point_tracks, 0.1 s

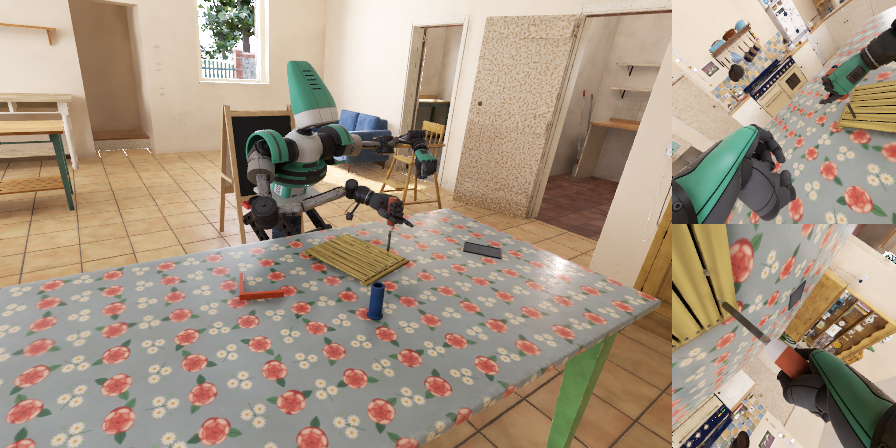R 226 -13 1337, 44 48 -76, 83 10 55, 0, tips 33 78 95, 29 110 121, 6 34 70, -9 30 66, -21 29 65. L 362 -182 1588, 0 99 13, -22 -13 97, 3, tips 18 -34 107, 18 -60 108, 6 -43 74, -10 -40 66, -21 -39 59. Base. Camera 1424, 6 -92 -38
0: (380.9, 204.1, 1.428)
1: (396.9, 218.9, 1.331)
2: (401.1, 219.5, 1.342)
3: (0.033, 0.078, 0.095)
4: (0.029, 0.110, 0.121)
5: (0.006, 0.034, 0.070)
6: (-0.009, 0.030, 0.066)
7: (-0.021, 0.029, 0.065)
10: (422.1, 150.4, 1.572)
11: (420.1, 179.5, 1.599)
12: (422.6, 179.6, 1.577)
13: (0.018, -0.034, 0.107)
14: (0.018, -0.060, 0.108)
15: (0.006, -0.043, 0.074)
16: (-0.010, -0.040, 0.066)
17: (-0.021, -0.039, 0.059)
base: (0.000, 0.000, 0.000)

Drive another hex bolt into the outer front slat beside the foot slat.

0: (385.4, 204.4, 1.415)
1: (401.8, 219.6, 1.319)
2: (406.0, 220.1, 1.330)
4: (0.028, 0.110, 0.122)
5: (0.005, 0.046, 0.058)
6: (-0.011, 0.043, 0.052)
7: (-0.022, 0.041, 0.046)
10: (422.2, 150.5, 1.572)
11: (420.2, 179.5, 1.599)
12: (422.6, 179.6, 1.577)
14: (0.018, -0.060, 0.107)
15: (0.006, -0.044, 0.074)
